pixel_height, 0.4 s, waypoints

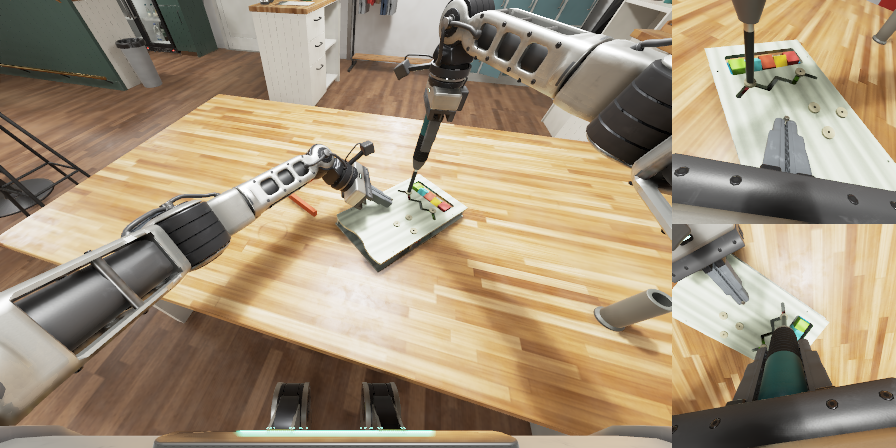R 206 280 484, 0 100 0, 17 0 99, 34. L 130 417 428, 82 57 0, 0 -1 -100, 2. Base. Head 0 50. Camera 477, 0 77 64, 100 0 0

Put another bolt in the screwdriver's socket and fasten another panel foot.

R424143190499500500466 L384203049500500500498 B500500500 E500500
